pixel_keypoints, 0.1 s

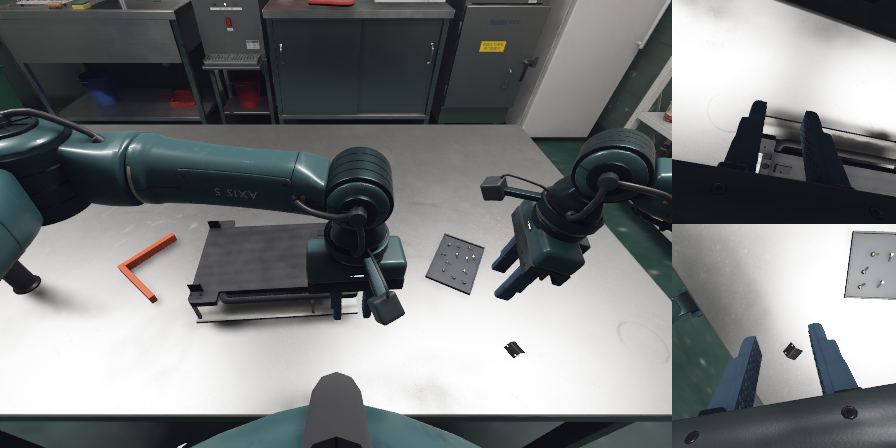R 249 80 479, -16 67 72, 25 -68 69, 40. L 22 117 447, 0 72 69, -100 5 -5, 30. Base. Head 0 44. Camera 1332, 0 -72 -69

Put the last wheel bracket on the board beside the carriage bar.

R719511511672617506665564512 B500500500
